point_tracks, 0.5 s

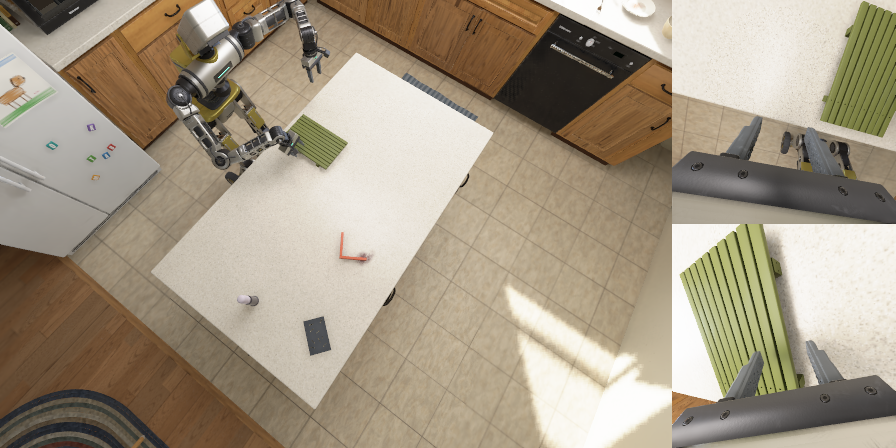R -199 -395 1484, 34 8 94, -55 82 13, 60. L -106 -766 1444, 11 39 92, -54 79 -27, 60. Base. Camera 1364, 4 -30 -95
0: (286.0, 140.3, 1.371)
1: (301.5, 142.0, 1.478)
2: (293.4, 154.8, 1.489)
10: (310.0, 52.6, 1.335)
11: (310.0, 79.6, 1.434)
12: (318.7, 69.6, 1.455)
base: (0.000, 0.000, 0.000)

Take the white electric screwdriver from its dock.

0: (284.0, 125.7, 1.358)
1: (299.3, 136.6, 1.468)
2: (290.0, 147.9, 1.454)
